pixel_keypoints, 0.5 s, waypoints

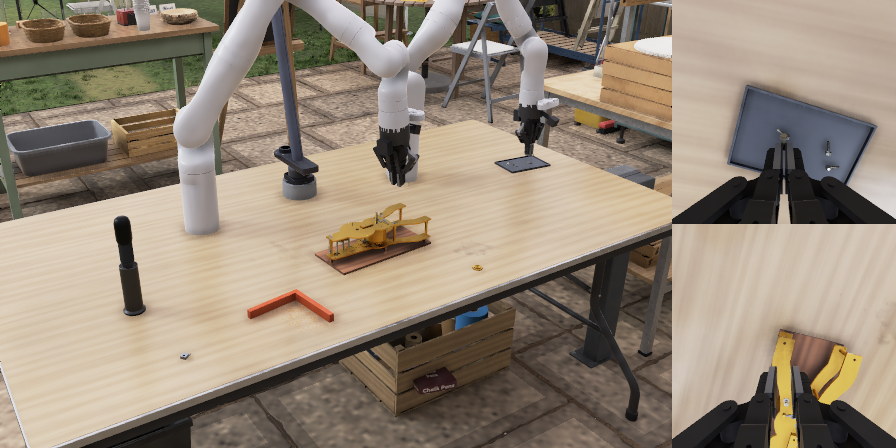R 156 -122 1894, 10 85 52, 76 28 -59, 13. L 614 -243 2367, 5 92 39, -74 29 -60, 2. Camera 876, -1 -90 -44

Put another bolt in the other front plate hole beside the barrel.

R576336531578389537590394535 L676330475678388463681387458
